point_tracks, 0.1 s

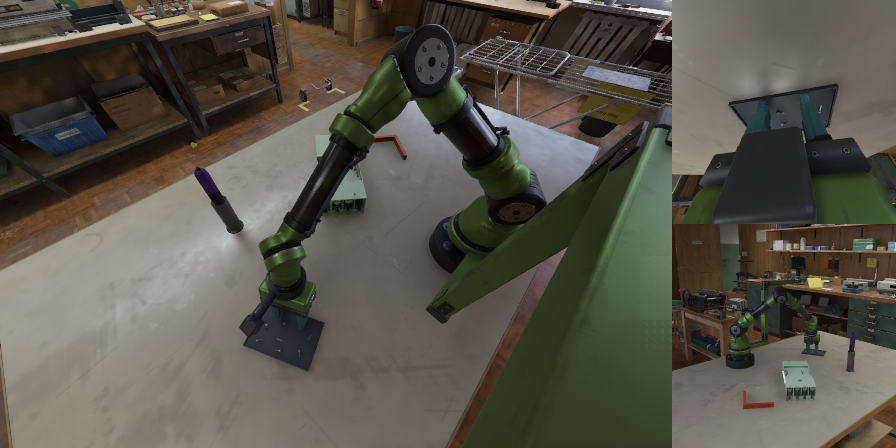R -98 203 490, -7 74 67, 95 26 -18, 44. Camera 536, 0 -58 -81
0: (286.4, 285.5, 0.409)
1: (277.0, 311.1, 0.495)
2: (303.9, 320.8, 0.484)

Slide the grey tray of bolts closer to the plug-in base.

0: (287.1, 284.0, 0.413)
1: (278.2, 308.8, 0.500)
2: (304.8, 318.5, 0.488)
